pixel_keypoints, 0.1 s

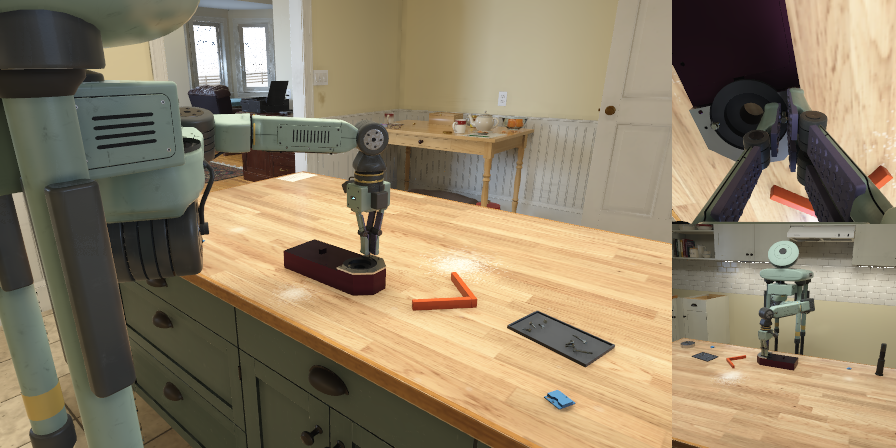R 72 51 1044, 1 95 32, 82 -19 54, 5. Base. Camera 1222, -1 -95 -32

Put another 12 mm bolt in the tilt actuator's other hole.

R531458501527534503534532499 B500500500
